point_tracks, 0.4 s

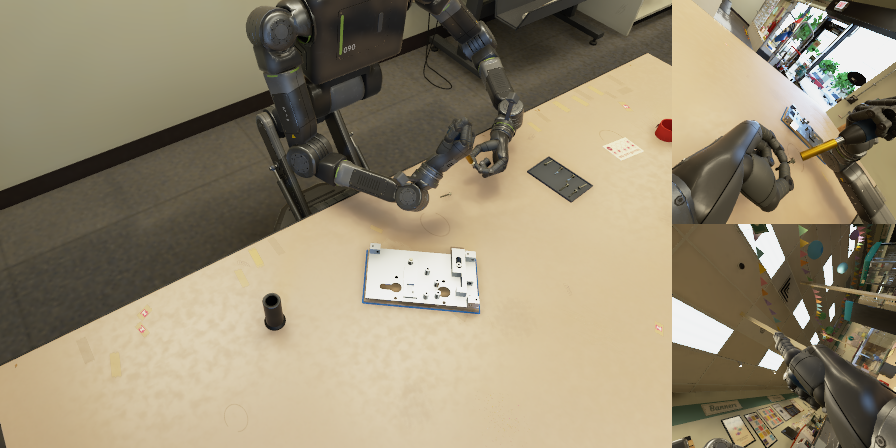R 278 -259 1248, 7 -99 10, 83 0 -56, 0, tips 68 94 79, 21 44 82, 5 38 78, -11 33 73, -28 43 76. L 356 -149 1401, -89 43 -13, -43 -77 48, 0, tips 18 -38 106, 19 -52 108, 6 -44 69, -10 -41 62, -22 -40 56. Base. Camera 1057, 0 -64 -77
0: (451.3, 162.4, 1.236)
1: (449.7, 112.5, 1.254)
2: (457.9, 111.5, 1.243)
3: (0.068, 0.094, 0.079)
4: (0.021, 0.044, 0.082)
5: (0.005, 0.038, 0.078)
6: (-0.011, 0.033, 0.073)
7: (-0.028, 0.043, 0.076)
10: (509.7, 147.5, 1.416)
11: (468.6, 163.5, 1.406)
12: (472.8, 169.0, 1.396)
13: (0.018, -0.038, 0.106)
14: (0.019, -0.052, 0.108)
15: (0.006, -0.044, 0.069)
16: (-0.010, -0.041, 0.062)
17: (-0.022, -0.040, 0.056)
base: (0.000, 0.000, 0.000)

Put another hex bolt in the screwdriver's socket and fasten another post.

0: (451.4, 162.1, 1.235)
1: (449.7, 112.3, 1.254)
2: (457.9, 111.2, 1.242)
3: (0.064, 0.096, 0.080)
4: (0.021, 0.043, 0.077)
5: (0.005, 0.039, 0.071)
6: (-0.011, 0.034, 0.067)
7: (-0.028, 0.043, 0.073)
10: (509.7, 147.4, 1.416)
11: (468.6, 163.5, 1.406)
12: (472.8, 169.0, 1.396)
13: (0.018, -0.040, 0.106)
14: (0.019, -0.050, 0.107)
15: (0.007, -0.044, 0.069)
17: (-0.021, -0.040, 0.055)
